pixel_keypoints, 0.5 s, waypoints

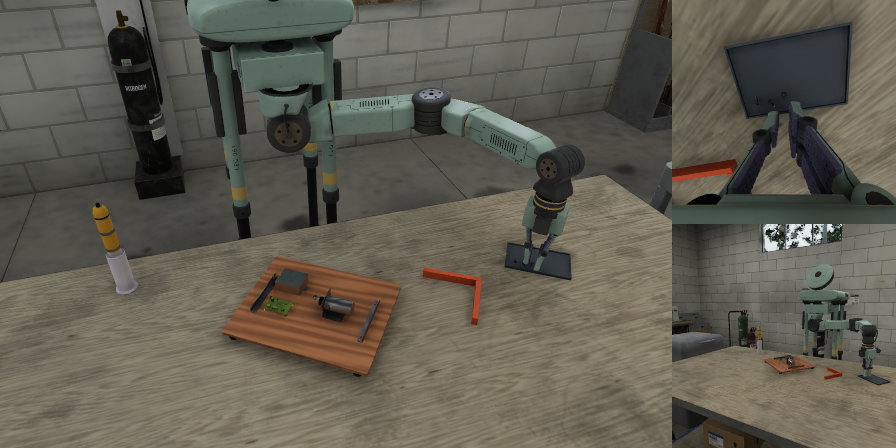R 457 78 1145, 1 81 59, 88 27 -40, 12. Base. Camera 779, -1 -81 -58

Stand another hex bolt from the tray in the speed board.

R708483529689541527703547527
